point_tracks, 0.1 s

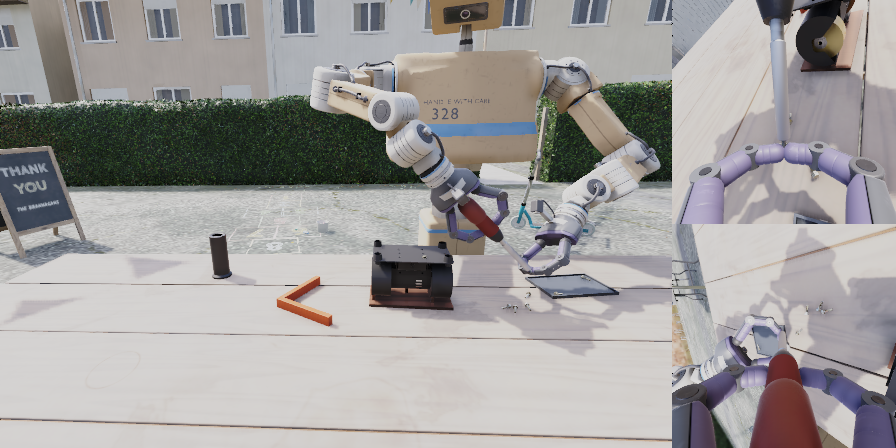R 304 13 696, 71 68 19, -70 64 32, 23, tips 0 -20 130, 0 19 130. L 391 103 712, -65 72 -26, -27 10 96, 0, tips 0 7 127, 0 -7 128. Base. Camera 366, -2 -96 -28
0: (450.5, 187.0, 0.673)
1: (499.2, 222.8, 0.689)
2: (480.9, 236.6, 0.703)
3: (0.000, -0.020, 0.130)
4: (0.000, 0.019, 0.130)
10: (558.9, 231.2, 0.743)
11: (525.9, 274.2, 0.722)
12: (533.8, 274.6, 0.703)
13: (0.000, 0.007, 0.127)
14: (0.000, -0.007, 0.128)
base: (0.000, 0.000, 0.000)

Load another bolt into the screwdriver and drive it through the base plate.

0: (449.8, 186.7, 0.672)
1: (495.9, 224.9, 0.689)
2: (483.6, 233.2, 0.701)
3: (0.000, -0.007, 0.122)
4: (0.000, -0.003, 0.116)
10: (559.0, 231.3, 0.743)
11: (526.0, 274.3, 0.722)
12: (534.0, 274.7, 0.703)
13: (0.000, -0.001, 0.122)
14: (0.000, 0.009, 0.116)
